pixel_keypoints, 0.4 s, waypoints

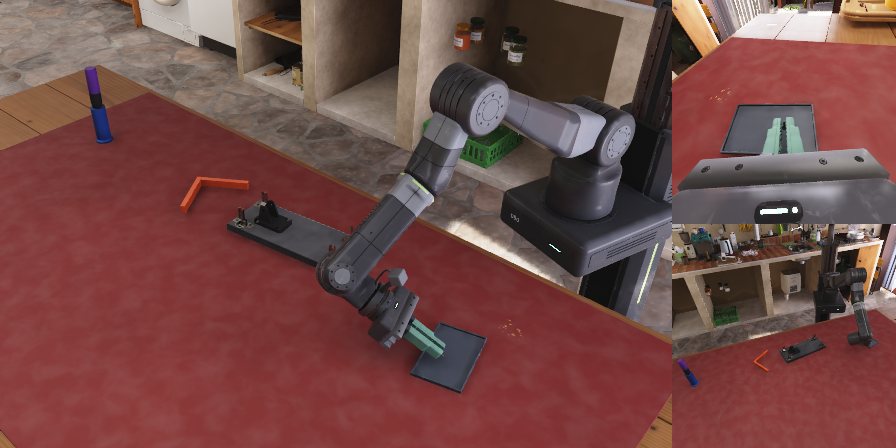R 179 223 1286, 79 61 6, -37 55 -75, 6. Base. Camera 971, 0 -81 -59

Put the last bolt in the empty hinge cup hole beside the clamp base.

R545609492599665491596675495 B500500500
